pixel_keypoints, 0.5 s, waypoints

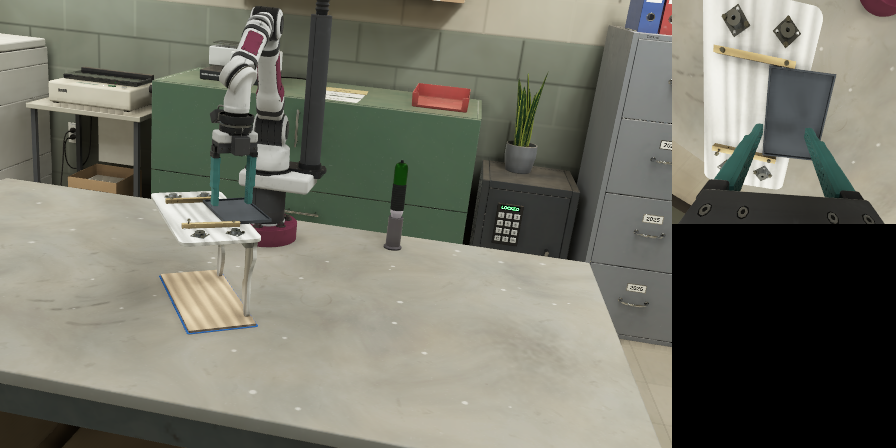R -210 -51 1483, -9 95 31, 87 -7 49, 60. Camera 669, 9 -94 -32

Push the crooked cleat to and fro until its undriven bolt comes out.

R404379514382466516419463514
